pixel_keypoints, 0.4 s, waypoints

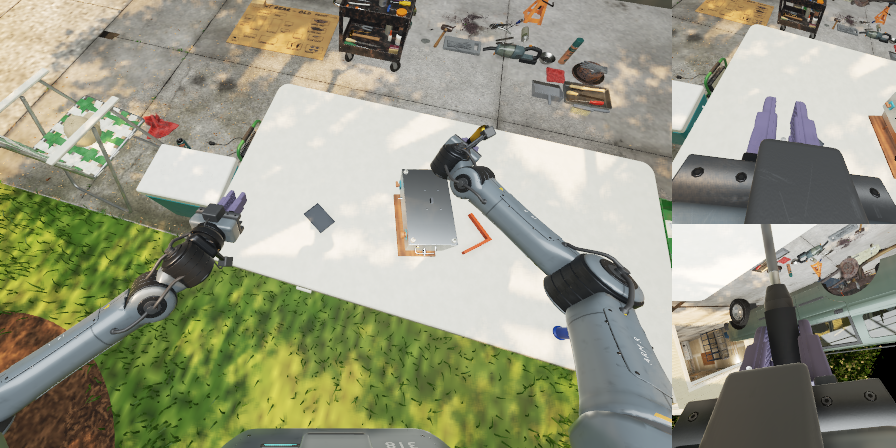R 403 -235 779, 59 -40 70, -68 -71 18, 30. L -247 -64 638, 16 -68 72, 98 17 -6, 18. Base. Head 0 69. Camera 1758, 0 -36 -93

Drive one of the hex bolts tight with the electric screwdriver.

R618386503632381506626374501 L376511500408462500393458500 E500500
